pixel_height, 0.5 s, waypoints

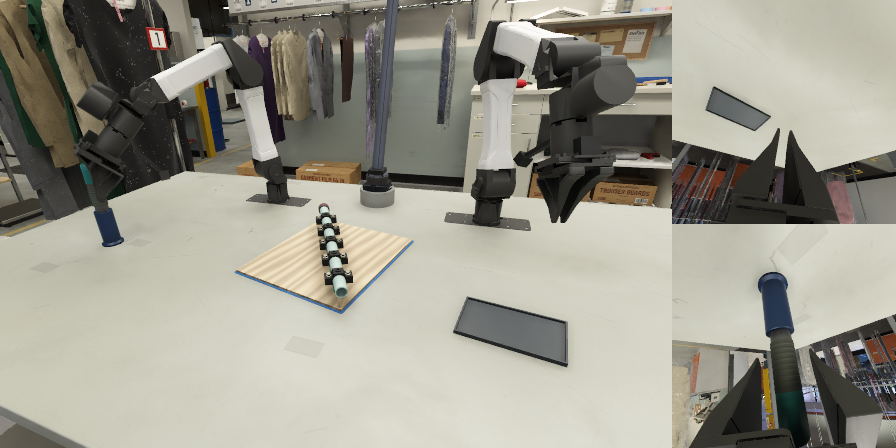R -561 255 802, -58 70 -41, 57 -1 -82, 62. L 366 253 564, -2 91 -42, 100 0 -5, 12. Camera 381, -2 41 91, 100 4 0

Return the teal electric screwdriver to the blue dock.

R120171167500500501499 L557215128500500500501
